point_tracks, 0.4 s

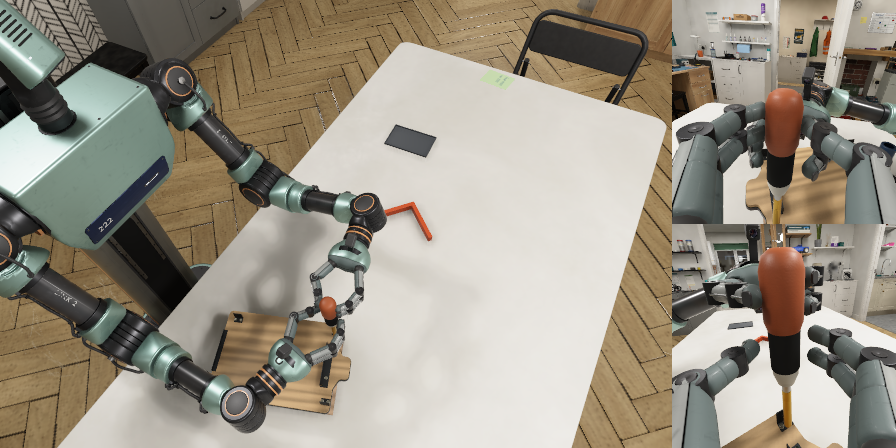R -17 196 918, 66 -64 38, 74 53 -41, 44, tips 0 -31 145, 12 30 147, -12 30 147. L -12 161 885, -37 79 -49, -93 -28 24, 27, tips 0 22 144, 12 -22 146, -12 -23 146. Base. Camera 1088, -5 -56 -83
0: (285.9, 361.9, 0.872)
1: (315.7, 308.5, 0.931)
2: (338.3, 327.4, 0.905)
3: (0.000, -0.031, 0.145)
4: (0.012, 0.030, 0.147)
5: (-0.012, 0.030, 0.147)
10: (349.9, 253.9, 0.943)
11: (317.9, 299.7, 0.891)
12: (339.8, 307.5, 0.879)
13: (0.000, 0.022, 0.144)
14: (0.012, -0.022, 0.146)
15: (-0.012, -0.023, 0.146)
base: (0.000, 0.000, 0.000)

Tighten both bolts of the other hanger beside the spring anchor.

0: (285.8, 361.9, 0.872)
1: (315.6, 308.4, 0.931)
2: (338.3, 327.3, 0.905)
10: (349.8, 253.8, 0.943)
11: (321.2, 300.7, 0.888)
12: (336.1, 306.0, 0.880)
13: (0.000, -0.009, 0.128)
14: (0.012, 0.003, 0.136)
15: (-0.012, 0.003, 0.136)
